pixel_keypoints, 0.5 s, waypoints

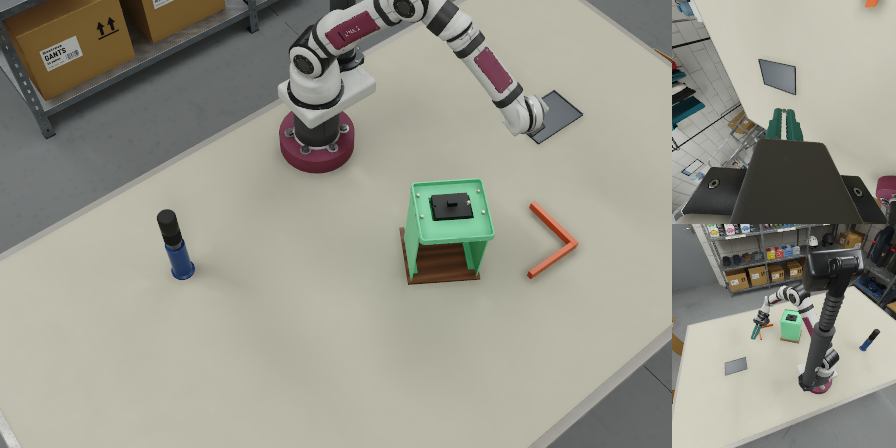R 394 -222 1567, 28 -13 95, -75 60 30, 6. Camera 2135, 0 -54 -84

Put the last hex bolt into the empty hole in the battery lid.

R645348427663360431658374427
